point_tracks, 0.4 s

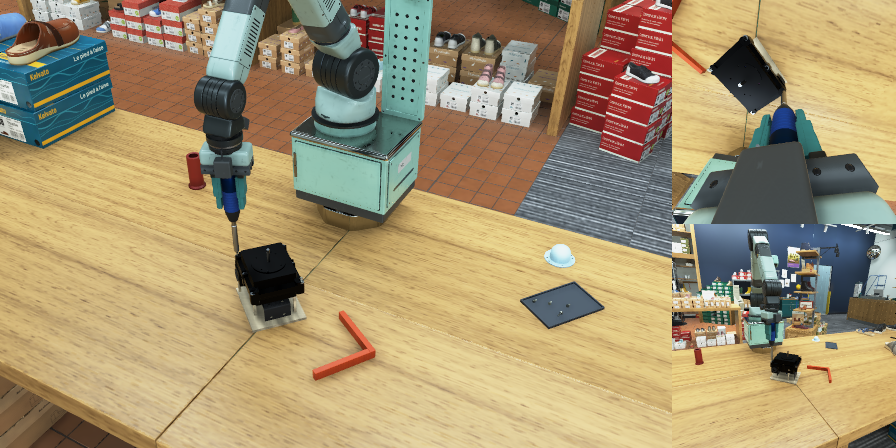R -210 -47 1367, 0 83 56, -100 -3 5, 33. Camera 973, 0 -82 -57
0: (224.8, 146.7, 1.299)
1: (243.5, 200.1, 1.365)
2: (217.3, 199.3, 1.368)

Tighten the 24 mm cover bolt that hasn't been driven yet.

0: (225.1, 148.0, 1.302)
1: (235.6, 201.1, 1.369)
2: (225.8, 200.7, 1.370)
